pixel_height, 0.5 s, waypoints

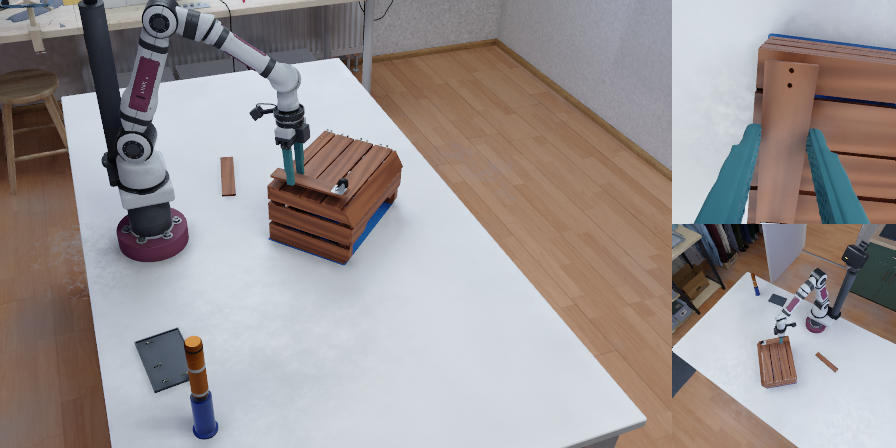R -78 947 1421, 7 100 -3, 43 -1 90, 36. Camera 1144, 1 61 79, 100 -2 0

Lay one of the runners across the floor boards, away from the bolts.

R295179183500502500464
